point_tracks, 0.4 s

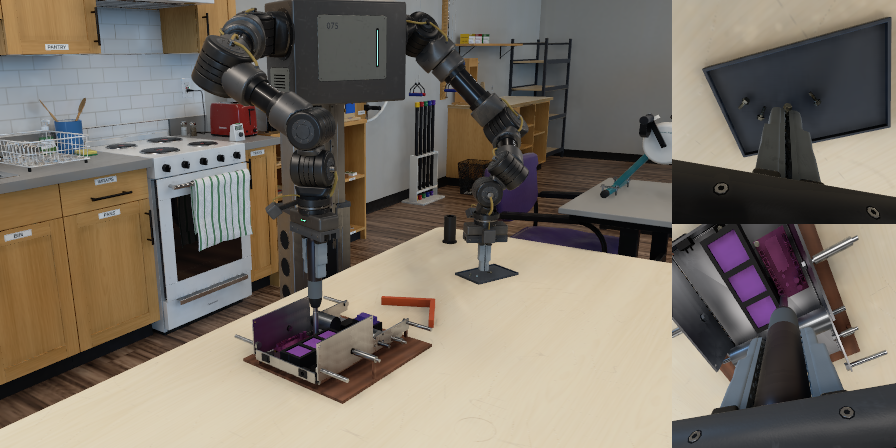R -43 92 1305, 1 97 26, -59 -20 78, 30. L 406 115 1761, 1 97 25, 100 -2 4, 2. Base. Camera 602, -2 -97 -26
0: (312.7, 210.9, 1.274)
1: (321.1, 271.2, 1.285)
2: (307.2, 264.9, 1.325)
10: (484.6, 222.7, 1.731)
11: (486.6, 264.8, 1.761)
12: (478.8, 265.1, 1.761)
base: (0.000, 0.000, 0.000)

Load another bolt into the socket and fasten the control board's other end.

0: (312.8, 213.4, 1.275)
1: (316.9, 271.7, 1.298)
2: (311.4, 269.2, 1.314)
10: (481.5, 210.5, 1.711)
11: (481.9, 254.5, 1.732)
12: (474.3, 253.7, 1.737)
base: (0.000, 0.000, 0.001)
